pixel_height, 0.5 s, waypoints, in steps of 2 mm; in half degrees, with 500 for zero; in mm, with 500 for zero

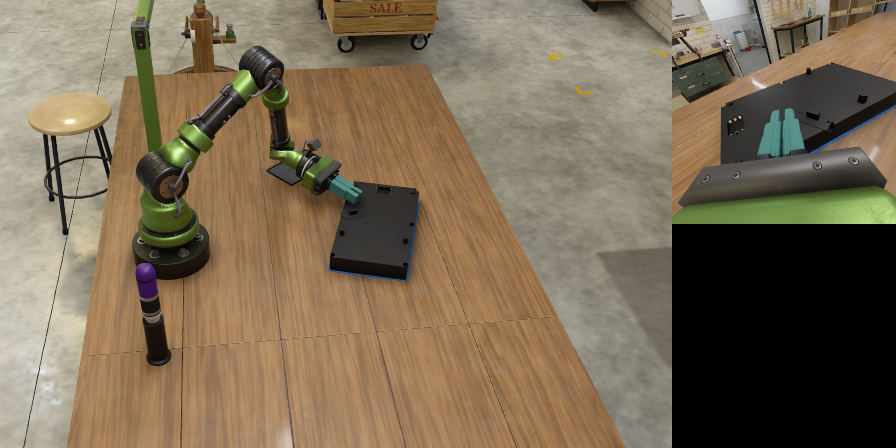R 76 1081 1521, 83 24 -51, -53 0 -85, 6. Camera 1902, 2 61 79, 100 -3 0

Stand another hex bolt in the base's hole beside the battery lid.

R353195410500500500511
